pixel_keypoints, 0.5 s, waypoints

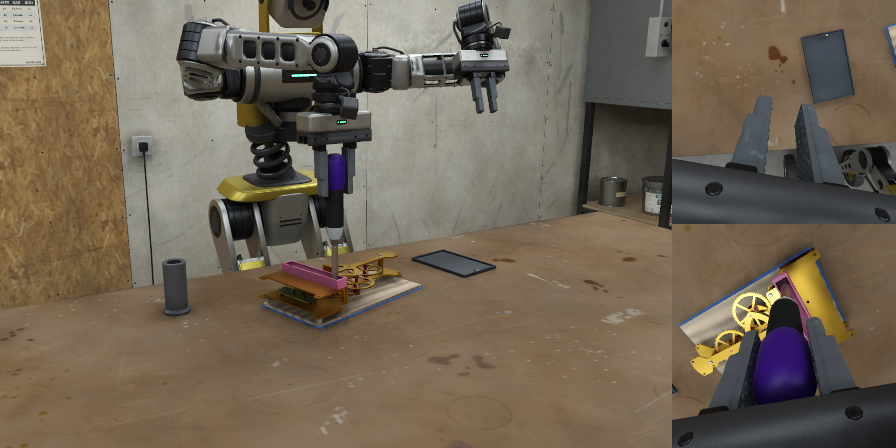R -1 -59 1120, 2 97 24, -87 13 -47, 35. L 322 -251 1490, 11 98 -17, -97 7 -23, 20. Base. Camera 450, -1 -97 -25

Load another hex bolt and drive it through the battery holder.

R497330499504442492492443507 L640246500 B500500500
